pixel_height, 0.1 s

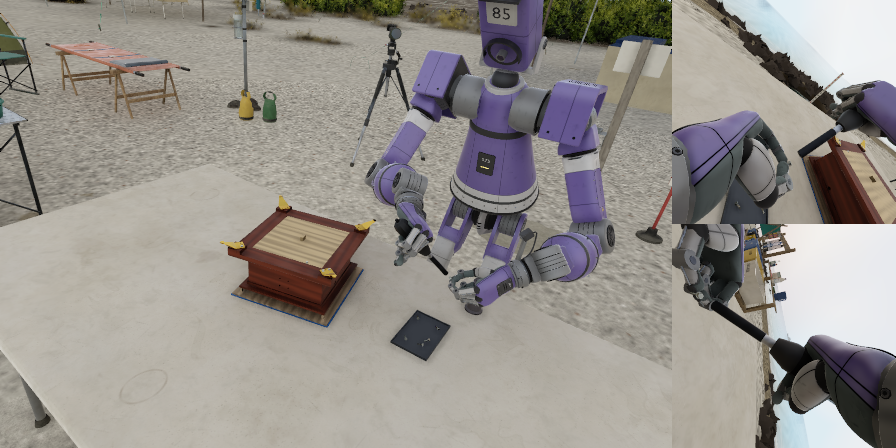R 176 527 785, -50 65 -58, 48 -35 -80, 0, tips 12 50 118, 20 32 117, 7 41 73, -10 38 70. L 310 600 830, -77 35 54, 49 -23 84, 0, tips 17 -39 106, 19 -51 108, 7 -44 69, -10 -41 60. Base. Camera 763, 4 49 87, 100 -7 0

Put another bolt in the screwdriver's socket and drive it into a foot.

R399262237500500500500t517519488i502491494m500500497r500501494 L448280164509510500500t500497499i500502499m500500500r500500501 B500500500
